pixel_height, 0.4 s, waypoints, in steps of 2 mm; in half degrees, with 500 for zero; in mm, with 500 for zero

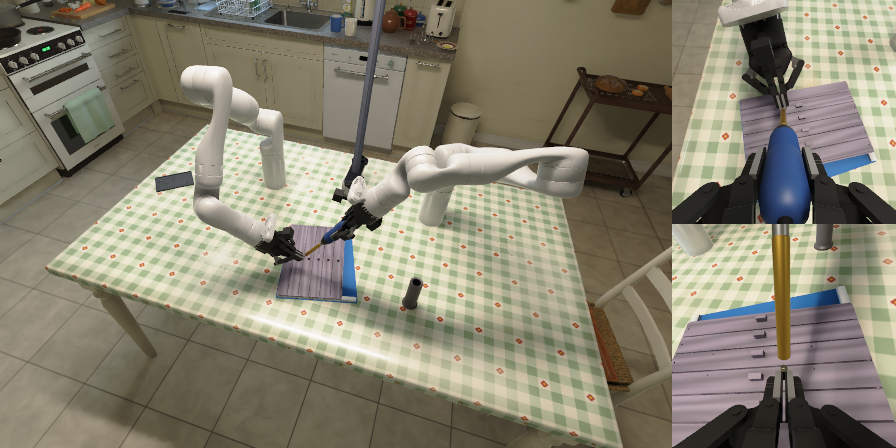R -92 860 707, 73 68 7, -6 17 -98, 2. L 39 706 677, -55 82 16, 25 -2 97, 33. Camera 1705, 3 71 70, 100 -4 0

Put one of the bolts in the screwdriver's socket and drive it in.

R297253426503496499498 L339229500500500500467
